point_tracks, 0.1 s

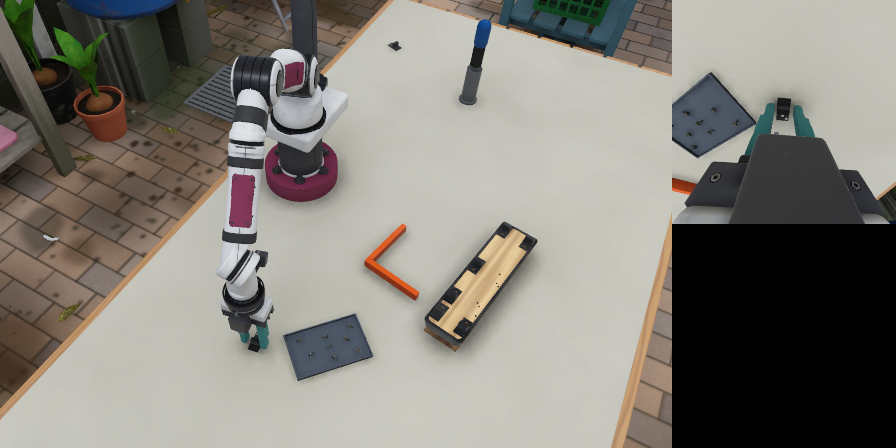R -153 217 1092, 0 63 78, -94 -26 20, 28. Camera 1764, 1 -63 -78
0: (246.2, 305.4, 0.999)
1: (265.4, 342.4, 1.087)
2: (242.1, 334.8, 1.097)

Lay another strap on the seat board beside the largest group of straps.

0: (246.4, 305.3, 0.999)
1: (264.3, 342.0, 1.088)
2: (243.4, 335.2, 1.096)
